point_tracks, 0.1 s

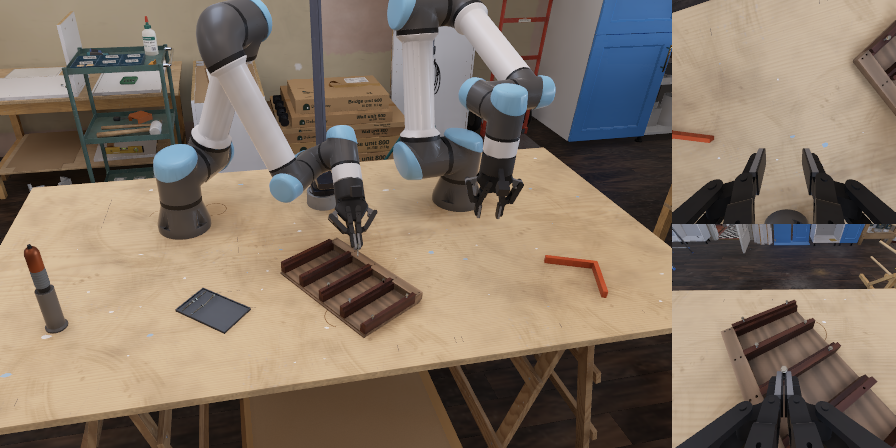R 50 38 1349, 13 96 -26, -98 9 -16, 2. L 370 -37 1319, -1 85 53, -100 -4 4, 40. Camera 1615, 1 -85 -53
0: (348.6, 192.6, 1.380)
1: (359.4, 238.0, 1.350)
2: (350.8, 238.8, 1.347)
10: (496.4, 162.7, 1.256)
11: (475.5, 207.2, 1.320)
12: (500.6, 208.3, 1.318)

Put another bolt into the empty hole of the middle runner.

0: (351.2, 200.7, 1.398)
1: (362.5, 245.1, 1.365)
2: (354.6, 246.0, 1.361)
10: (496.6, 162.6, 1.256)
11: (475.5, 207.2, 1.320)
12: (500.7, 208.3, 1.318)
